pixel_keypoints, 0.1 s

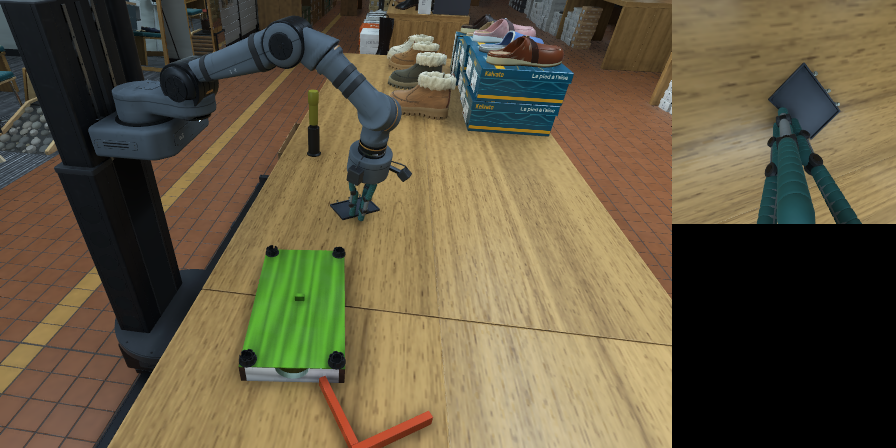R 60 -31 1087, -11 69 72, -43 -68 59, 16. Base. Camera 610, 2 -82 -57

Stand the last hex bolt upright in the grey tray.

R527425506524485503518474500 B500500500
